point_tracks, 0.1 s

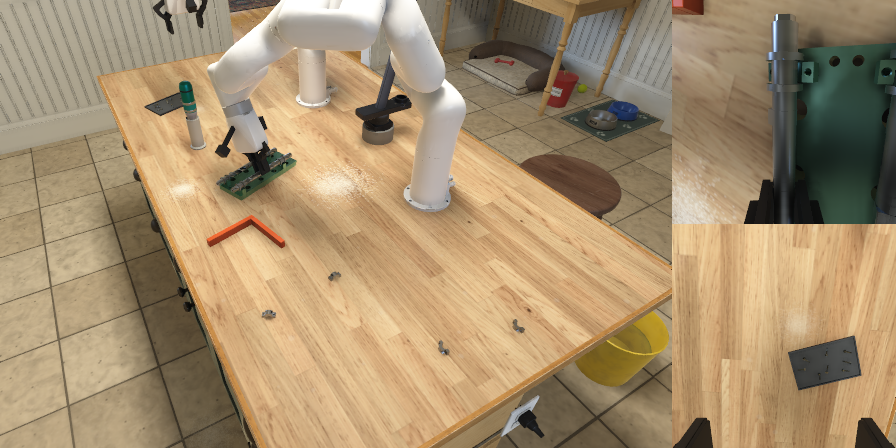R -480 -631 1489, 0 75 66, -82 38 -43, 89. L -207 -162 1278, 30 86 42, -72 -8 68, 14. Camera 771, 0 -76 -66
0: (176.1, -15.5, 1.410)
1: (200.8, 22.1, 1.512)
2: (168.0, 28.8, 1.466)
10: (242.8, 122.3, 1.228)
11: (255.6, 163.9, 1.290)
12: (263.2, 163.8, 1.266)

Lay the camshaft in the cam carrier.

0: (176.2, -15.6, 1.410)
1: (200.8, 22.1, 1.513)
2: (168.0, 28.8, 1.466)
10: (243.0, 123.0, 1.229)
11: (257.3, 164.5, 1.286)
12: (261.7, 164.4, 1.272)
